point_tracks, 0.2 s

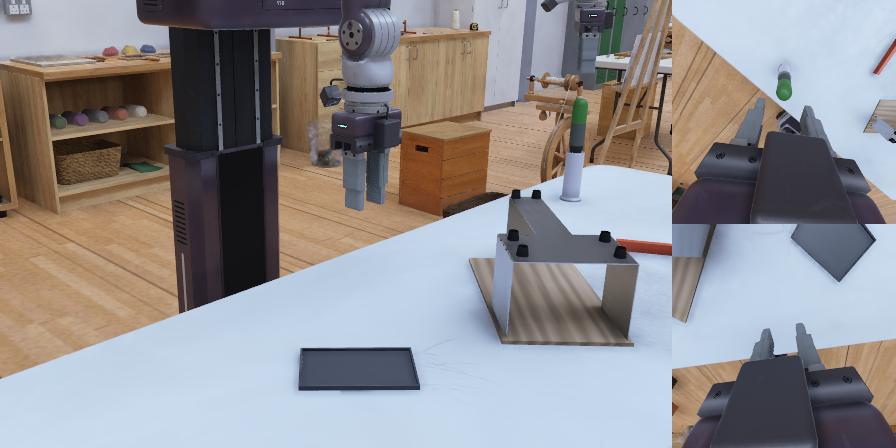R 41 -37 1009, -1 95 32, -69 22 -69, 34. L 540 -341 1550, 4 95 32, -20 32 -93, 52. Base. Camera 1231, 1 -95 -32
0: (366.3, 111.3, 0.971)
1: (376.8, 192.7, 1.028)
2: (351.3, 200.2, 0.991)
10: (589.2, 7.4, 1.512)
11: (587.1, 67.2, 1.517)
12: (582.9, 63.4, 1.584)
base: (0.000, 0.000, 0.000)

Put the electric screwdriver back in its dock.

done
